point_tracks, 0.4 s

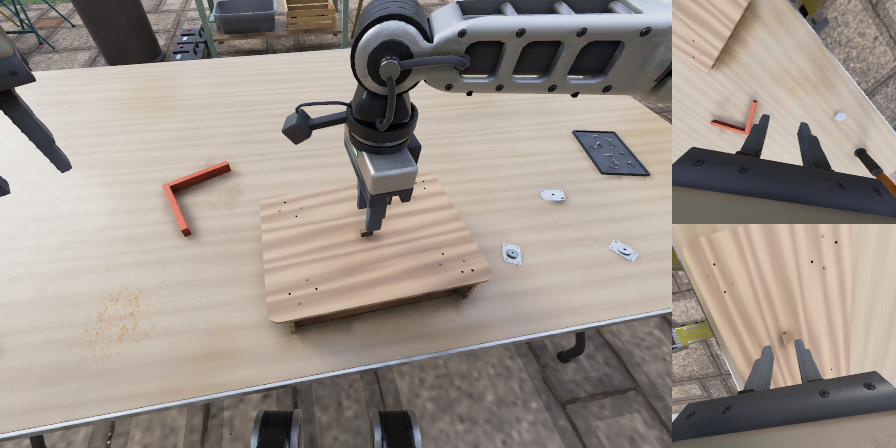R 45 -17 411, 0 62 79, -22 -77 60, 30. L -290 -52 282, 0 62 79, -77 51 -39, 40. Base. Head 0 52. Camera 434, 0 -62 -79
0: (377.7, 136.2, 0.317)
1: (373.5, 224.8, 0.396)
2: (362.9, 197.2, 0.426)
10: (-131.9, 20.8, 0.188)
11: (-14.8, 182.2, 0.270)
12: (61.0, 154.2, 0.294)
base: (0.000, 0.000, 0.000)
head: (0.000, 0.907)

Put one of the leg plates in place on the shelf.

0: (428.2, 114.3, 0.318)
1: (413.0, 208.3, 0.396)
2: (400.7, 179.1, 0.430)
10: (-132.2, 20.8, 0.188)
11: (-14.9, 182.2, 0.270)
12: (60.9, 154.2, 0.294)
head: (-0.002, 0.907)
